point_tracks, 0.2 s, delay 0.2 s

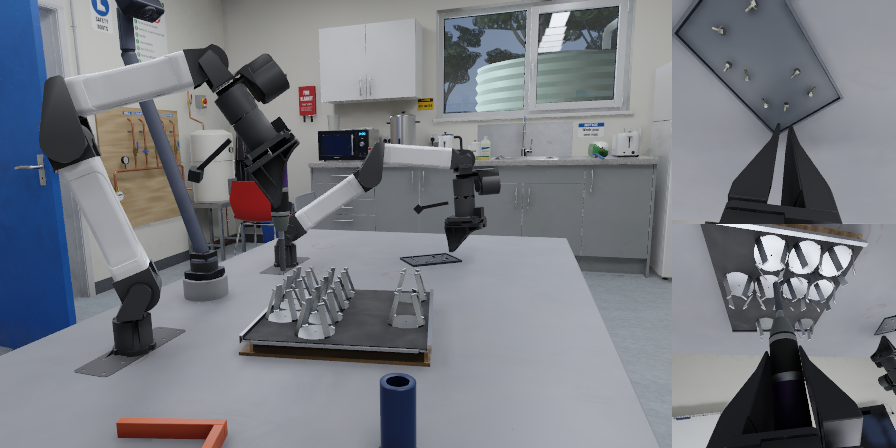R -110 -42 882, 56 80 21, -14 -16 98, 33. L 327 67 1404, 9 99 11, 55 -15 82, 10. Camera 344, -3 -99 -16
0: (231.9, 142.5, 0.857)
1: (273.3, 200.8, 0.856)
2: (272.7, 197.4, 0.908)
10: (448.1, 204.4, 1.391)
11: (452.8, 245.8, 1.417)
12: (449.0, 247.8, 1.392)

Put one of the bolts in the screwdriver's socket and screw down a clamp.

0: (231.1, 152.3, 0.858)
1: (271.0, 211.1, 0.861)
2: (270.7, 208.0, 0.903)
